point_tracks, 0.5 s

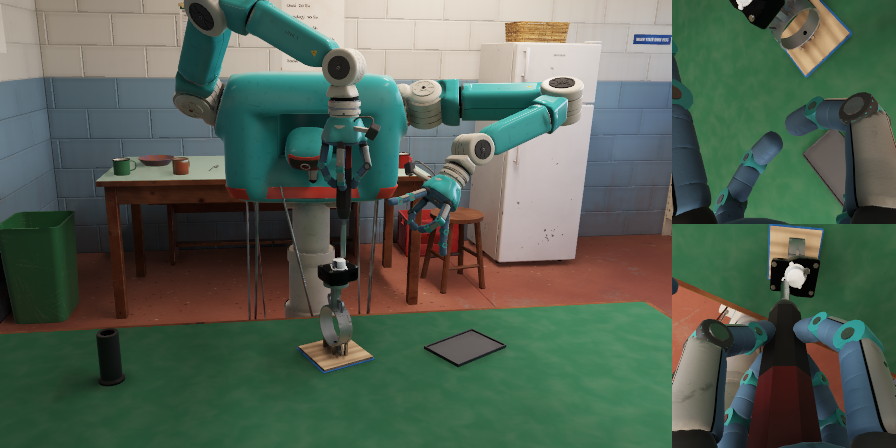R 16 -80 1149, 0 96 27, -98 -5 17, 21, tips 0 -17 123, 18 0 122, 0 17 122, -16 0 123. L 165 13 1231, -58 80 -17, -49 -17 85, 9, tips 0 11 111, 90 0 114, 0 -11 111, -90 0 114. Base. Camera 587, 1 -96 -27
0: (343.3, 118.2, 1.116)
1: (353.7, 181.8, 1.145)
2: (332.6, 181.1, 1.152)
3: (0.000, -0.017, 0.123)
4: (0.018, 0.000, 0.122)
5: (0.000, 0.017, 0.122)
6: (-0.016, 0.000, 0.123)
10: (447.4, 183.4, 1.251)
11: (411.3, 228.3, 1.243)
12: (419.7, 230.8, 1.218)
13: (0.000, 0.011, 0.111)
14: (0.090, 0.000, 0.114)
15: (0.000, -0.011, 0.111)
16: (-0.090, 0.000, 0.114)
base: (0.000, 0.000, 0.000)

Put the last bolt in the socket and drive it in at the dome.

0: (343.5, 119.7, 1.117)
1: (350.0, 183.1, 1.147)
2: (336.6, 182.6, 1.152)
3: (0.001, 0.002, 0.111)
4: (-0.012, 0.004, 0.103)
5: (0.003, -0.014, 0.101)
6: (0.013, 0.004, 0.104)
10: (447.3, 183.4, 1.251)
11: (411.2, 228.2, 1.243)
12: (419.7, 230.7, 1.218)
13: (0.000, 0.010, 0.111)
14: (0.094, 0.000, 0.110)
16: (-0.094, 0.000, 0.110)
